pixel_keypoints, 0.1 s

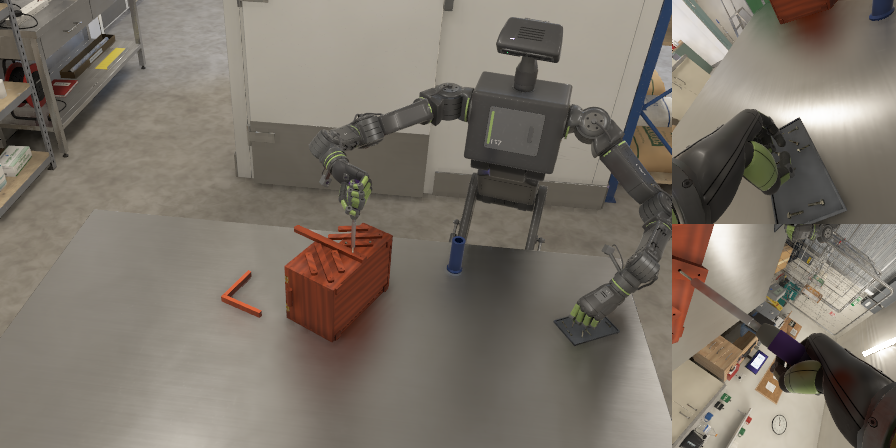R 35 -31 1625, -18 72 -67, 98 22 -3, 0, tips 36 63 103, 20 36 70, 5 35 69, -9 31 65, -21 38 55. L 674 266 1838, -5 73 68, 93 -22 30, 1, tips 18 -35 106, 19 -59 108, 6 -43 74, -10 -40 66, -21 -39 59. Base. Camera 2090, 1 -80 -60

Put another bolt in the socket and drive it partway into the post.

R521429501509478501517480501t499502500i502508488m500509489r499511488l501500500 L758600500746643499742644501t500500500i500500500m500500500r500500500l500500500 B500500500
